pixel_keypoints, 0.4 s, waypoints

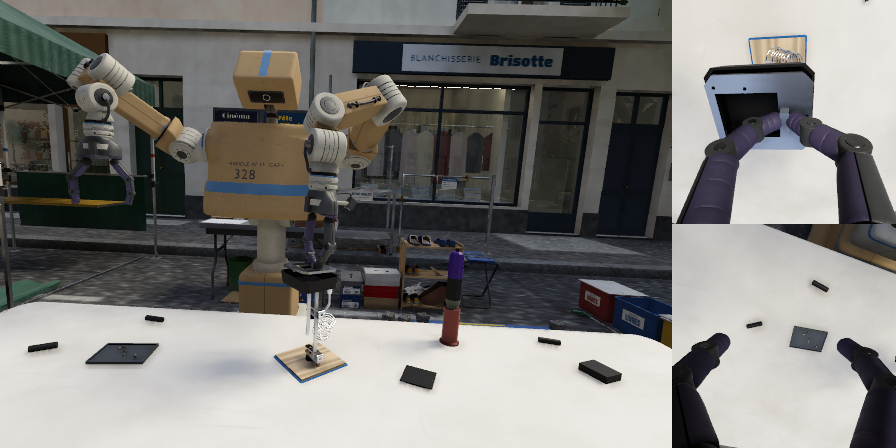R -571 -62 829, -4 99 14, 98 1 22, 98, tips 0 -57 146, 0 57 147. L -41 77 707, -9 99 12, 60 15 -79, 1, tips 0 10 145, 0 -8 146. Base. Camera 409, 4 -99 -14

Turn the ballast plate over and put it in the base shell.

R265386500238460499295462501i500501500 L484469500481556504478554497t500478488i500536474 B500499500
